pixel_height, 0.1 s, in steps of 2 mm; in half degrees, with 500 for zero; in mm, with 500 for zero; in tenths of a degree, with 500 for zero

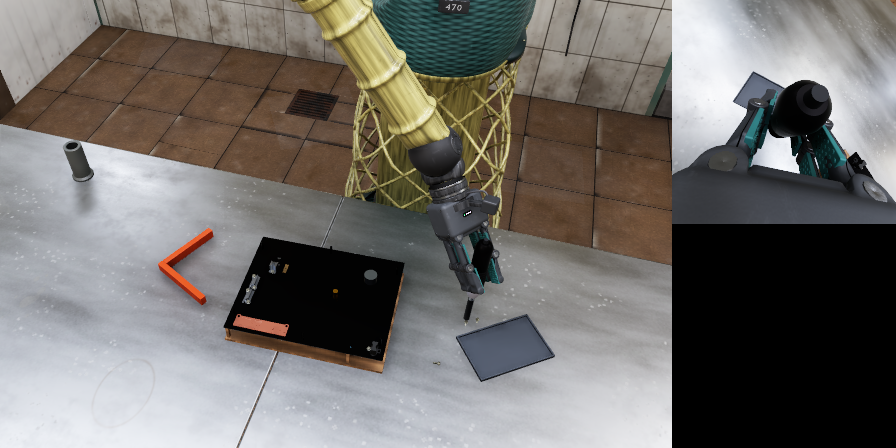R 242 854 682, 36 76 -54, -84 1 -54, 29. Base. Camera 1762, 0 73 69, 100 0 0

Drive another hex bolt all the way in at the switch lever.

R479274457500503500471 B500500500
